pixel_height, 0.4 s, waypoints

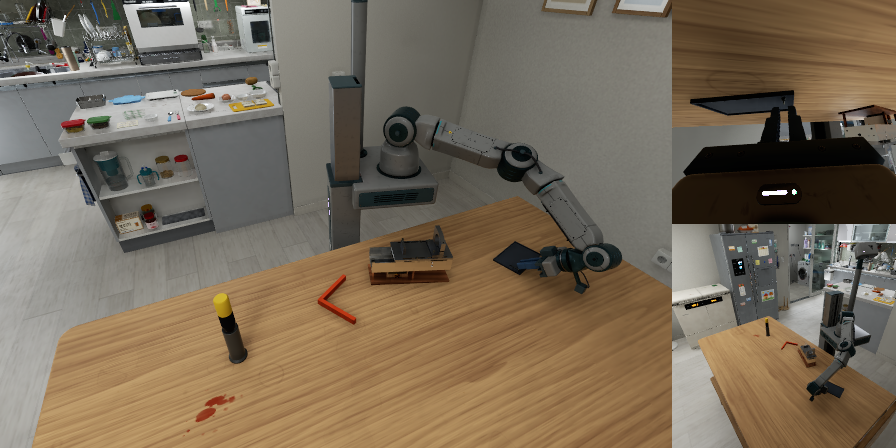R 593 777 831, -49 65 59, -77 0 -64, 11. Base. Camera 811, -1 59 81, 100 2 0

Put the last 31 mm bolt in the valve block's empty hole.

R520265023500496500500
